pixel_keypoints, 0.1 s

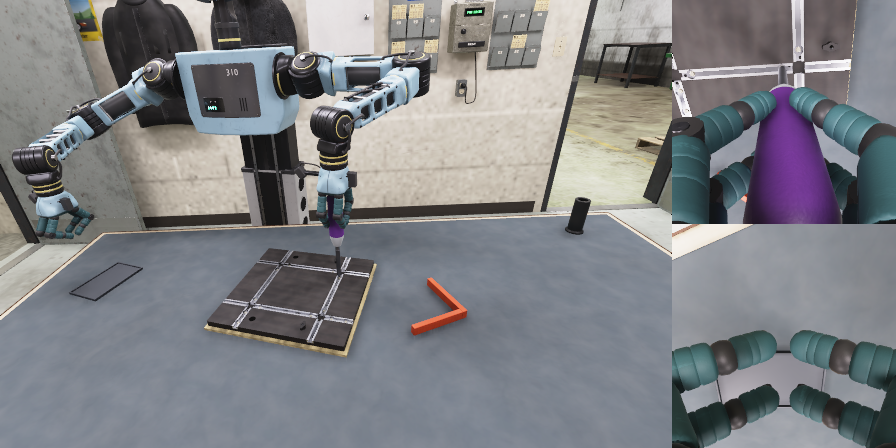R -719 39 963, 5 89 46, 35 -45 82, 6, tips 19 -11 109, 19 11 109, -19 11 109, -19 -11 109. L 1 -7 812, 4 87 49, 34 -47 81, 7, tips 21 11 130, 19 -12 130, -19 -7 129, -19 10 129. Base. Camera 548, -5 -89 -46

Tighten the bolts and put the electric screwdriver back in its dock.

R219460501231524497243516504t500500500i500500500m500500500r500500500 L497422501501492498498498505t498488495i500521489m500516491r500482491 B500500500
